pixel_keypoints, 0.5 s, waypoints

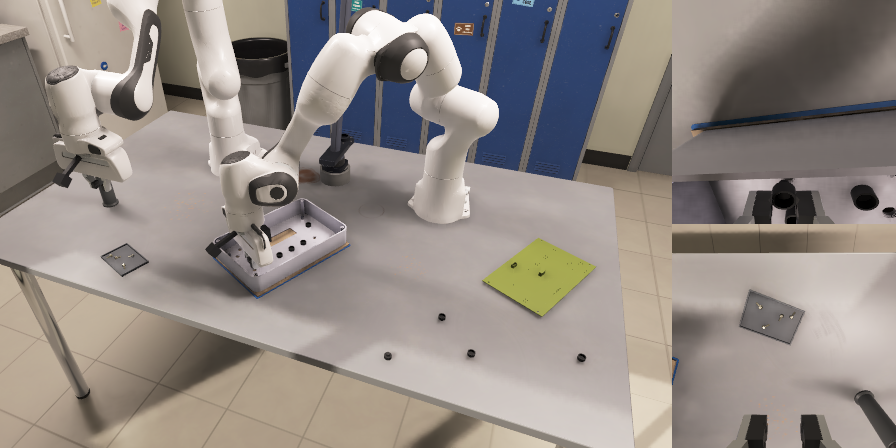R -584 -97 1253, 1 80 60, -93 -21 30, 22. L -211 93 1286, 6 87 48, -52 -39 76, 15. Camera 880, -1 -81 -59

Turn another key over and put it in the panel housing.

L411494503416553498418559507
